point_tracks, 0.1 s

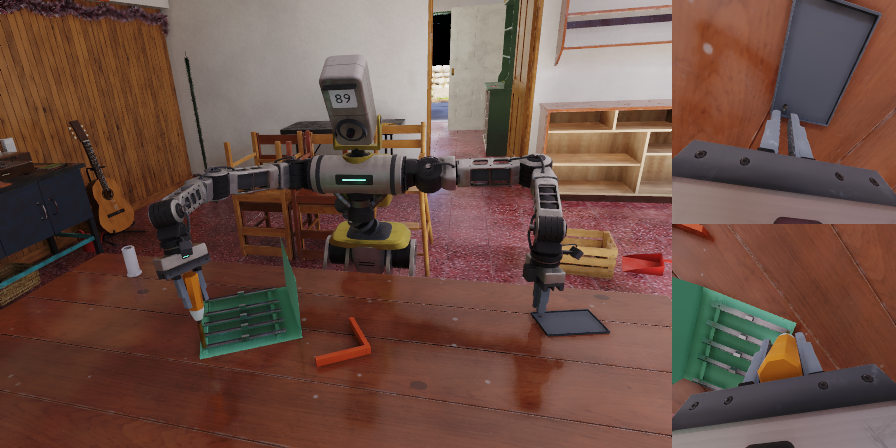R -327 175 992, 25 95 19, -66 31 -68, 33. L 512 205 1073, 6 93 37, 0 37 -93, 12. Base. Camera 1417, -6 -93 -37
0: (178.1, 250.0, 0.970)
1: (204.5, 293.5, 1.010)
2: (184.5, 303.2, 0.975)
10: (544.1, 261.7, 1.029)
11: (541.3, 307.8, 1.058)
12: (535.7, 300.8, 1.088)
base: (0.000, 0.000, 0.000)

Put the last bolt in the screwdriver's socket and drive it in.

0: (178.1, 249.5, 0.970)
1: (202.6, 294.0, 1.007)
2: (186.4, 301.8, 0.978)
10: (544.2, 262.6, 1.030)
11: (541.4, 308.6, 1.059)
12: (535.8, 301.7, 1.089)
